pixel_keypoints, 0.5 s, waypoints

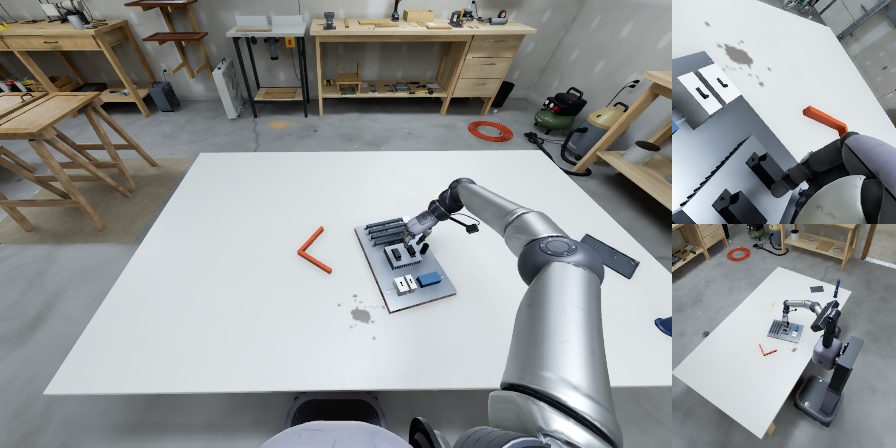R 232 60 699, -1 65 76, -97 19 -17, 15, tips 13 20 105, 13 59 106, 6 36 62, -8 34 55. Base. Head 0 50. Camera 1411, 0 -65 -76

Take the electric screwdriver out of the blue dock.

R588471477580512480570516480t500500500i500500500m500500500r500500500 B500500500
